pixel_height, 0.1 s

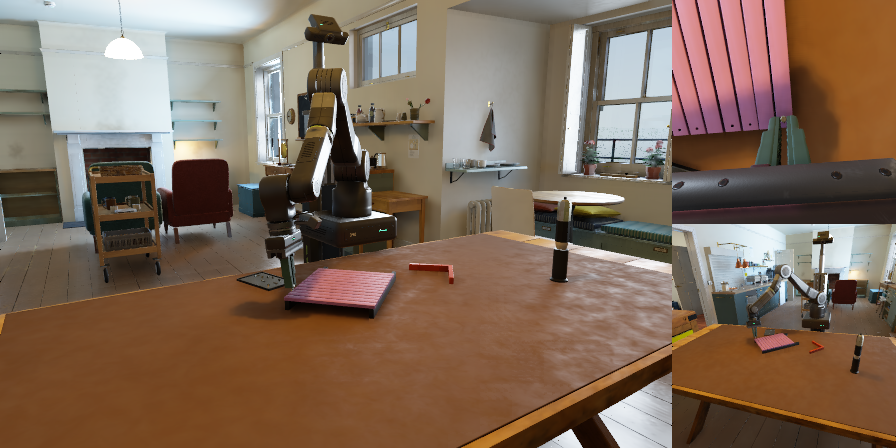R -116 346 1077, 11 99 -4, -28 -1 -96, 6. Base. Camera 415, 0 19 98, 100 1 0

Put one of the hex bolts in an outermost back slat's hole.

R288283063496499501494 B500500500
